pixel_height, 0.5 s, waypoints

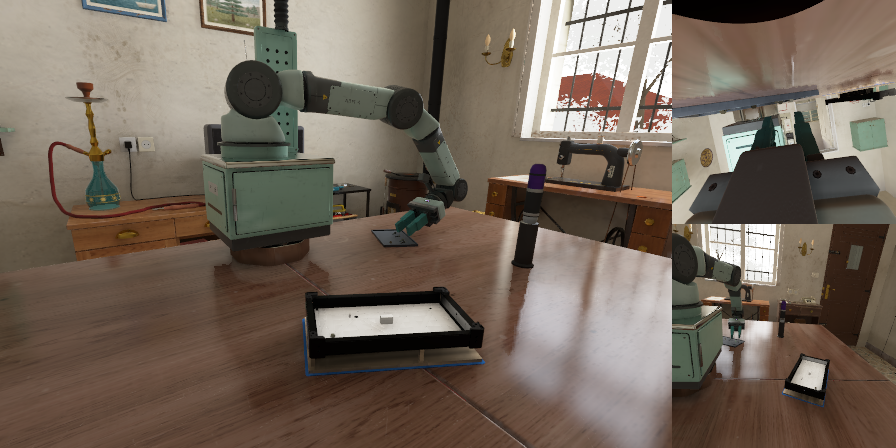R 198 267 942, -72 41 -56, 62 0 -79, 30. Camera 307, 0 27 96, 100 -2 0

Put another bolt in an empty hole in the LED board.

R404232025501500501482
